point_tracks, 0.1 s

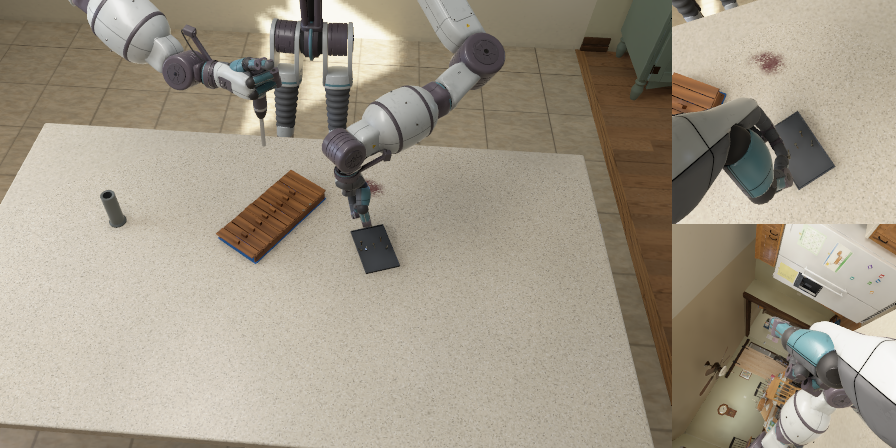R -106 -351 1400, 95 -31 11, 31 75 -58, 0, tips 87 116 98, 32 48 84, 7 45 75. L 80 8 1652, 24 95 21, 11 19 -98, 0, tips 24 -49 133, 28 -64 135, 9 -55 86. Base. Camera 1376, 1 -63 -77
0: (235.7, 80.7, 1.387)
1: (286.3, 62.7, 1.406)
2: (288.7, 68.1, 1.395)
3: (0.087, 0.116, 0.098)
4: (0.032, 0.048, 0.084)
5: (0.007, 0.045, 0.075)
10: (354.7, 182.1, 1.627)
11: (366.1, 226.8, 1.642)
12: (364.9, 225.3, 1.662)
13: (0.024, -0.049, 0.133)
14: (0.028, -0.064, 0.135)
15: (0.009, -0.055, 0.086)
base: (0.000, 0.000, 0.000)

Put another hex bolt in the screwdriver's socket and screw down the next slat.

0: (235.7, 80.0, 1.386)
1: (286.4, 62.4, 1.406)
2: (288.8, 67.8, 1.394)
3: (0.083, 0.118, 0.098)
4: (0.032, 0.049, 0.080)
5: (0.007, 0.047, 0.071)
10: (353.8, 177.9, 1.642)
11: (363.0, 223.1, 1.642)
12: (362.6, 222.4, 1.662)
13: (0.024, -0.051, 0.132)
14: (0.028, -0.063, 0.134)
